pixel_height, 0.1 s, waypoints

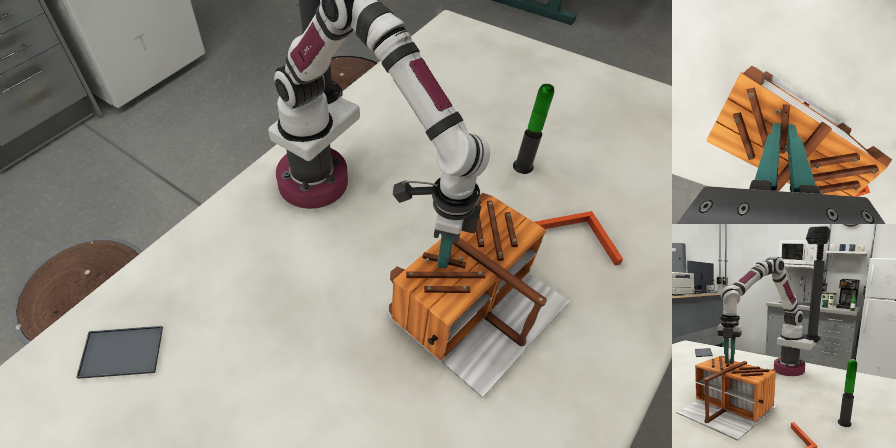R 145 756 528, 0 100 0, 33 0 94, 10. Camera 921, -5 78 63, 100 6 0

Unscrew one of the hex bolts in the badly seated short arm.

R443256166500501500495
